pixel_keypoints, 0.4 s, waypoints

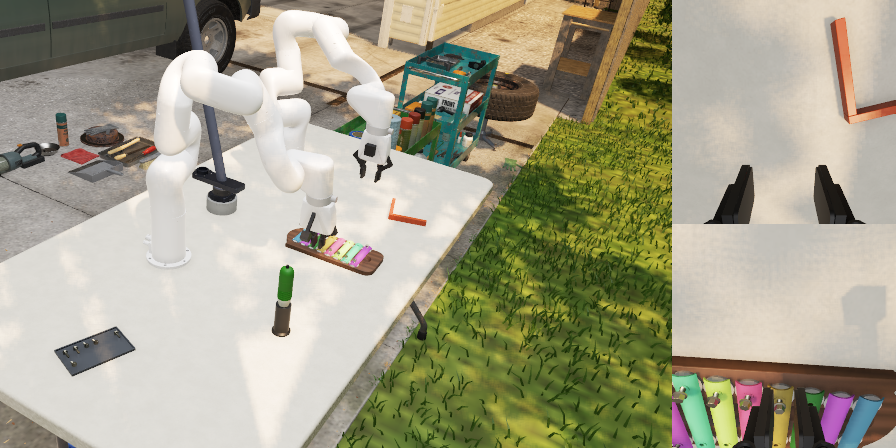R -53 45 1818, -4 77 63, -93 -27 27, 15. L 117 -173 2073, -12 86 49, 90 31 -31, 45. Camera 1010, 12 -86 -49

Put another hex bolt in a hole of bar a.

R466488464470538468457537460 L539374500542427500525419500
